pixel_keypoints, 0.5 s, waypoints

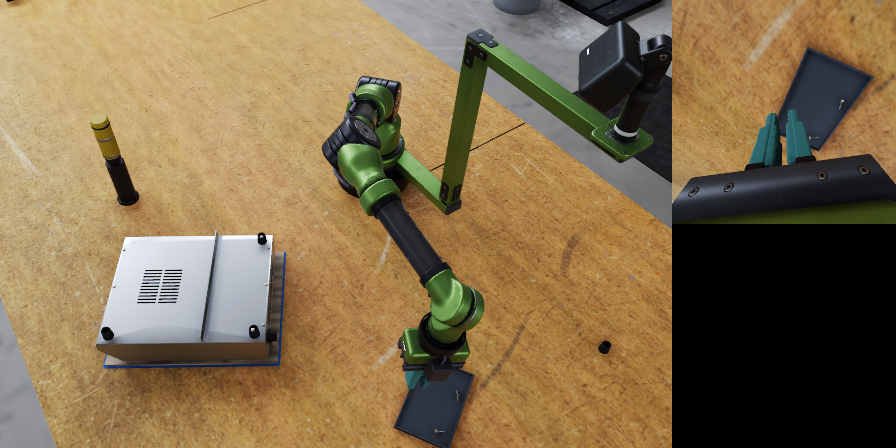R 134 252 1004, -15 64 75, 98 0 19, 13. Camera 997, -1 -66 -75

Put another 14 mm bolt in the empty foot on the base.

R635671519614734515634735507
